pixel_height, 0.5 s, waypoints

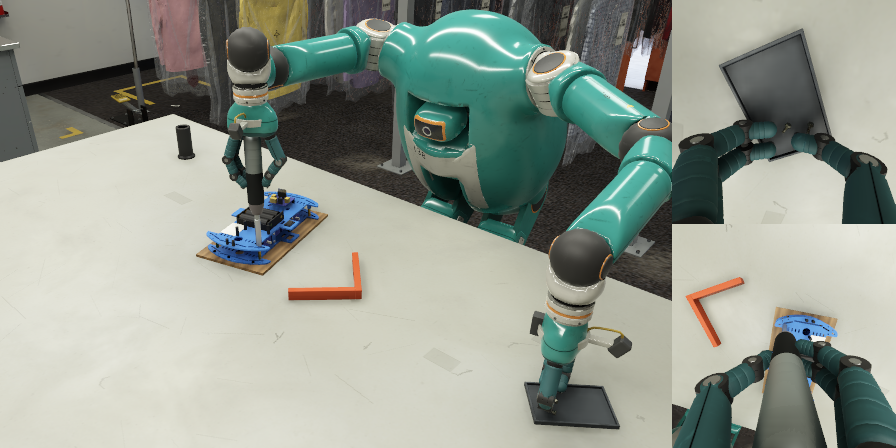R -149 467 1033, -1 100 0, -97 -1 22, 21, tips 0 -19 145, 12 20 146, -12 18 146. L 304 640 659, 0 100 1, -48 1 -88, 14, tips 0 16 130, 12 -15 130, -12 -15 130. Base. Camera 651, 0 48 88, 100 0 0

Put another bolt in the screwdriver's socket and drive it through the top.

R254164210500500500486t500527487i500478492m500481492 L548399002500500500492t500495500i500505501m500504501 B500500500
